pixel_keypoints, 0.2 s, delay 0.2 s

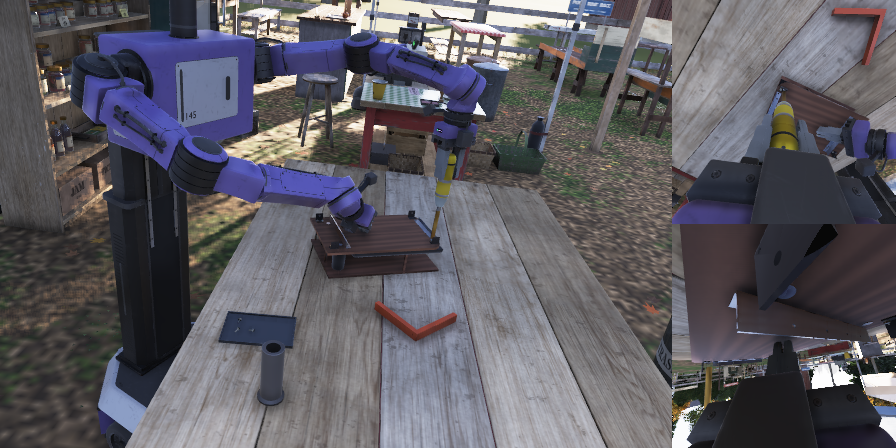R 76 6 1335, 31 34 89, -86 -30 42, 2. L 270 -126 1242, -10 89 44, -87 14 -47, 34. Base. Camera 685, 10 -89 -45

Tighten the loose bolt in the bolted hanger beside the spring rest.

R515478501532505499523500502 L619354500605426507611425494 B500500500
